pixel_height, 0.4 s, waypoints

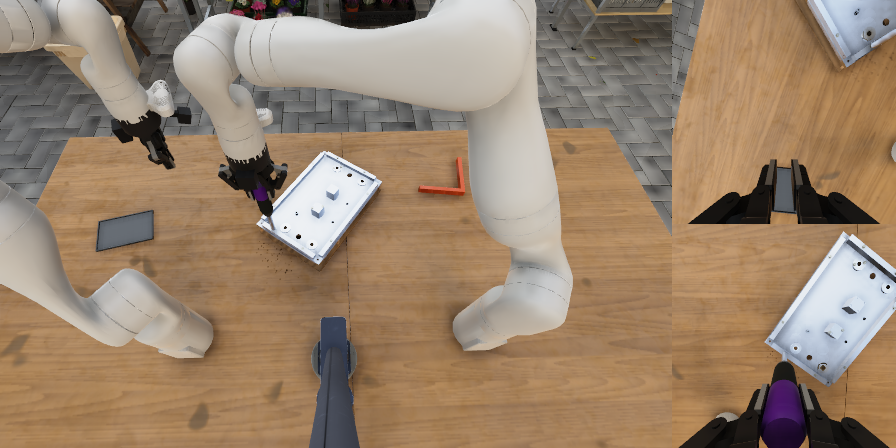R -161 574 402, -1 100 2, 100 1 3, 31. L -393 588 506, 0 100 0, 37 0 -93, 15. Camera 808, 0 87 49, 100 0 0

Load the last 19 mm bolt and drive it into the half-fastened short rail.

R260192226500500500470
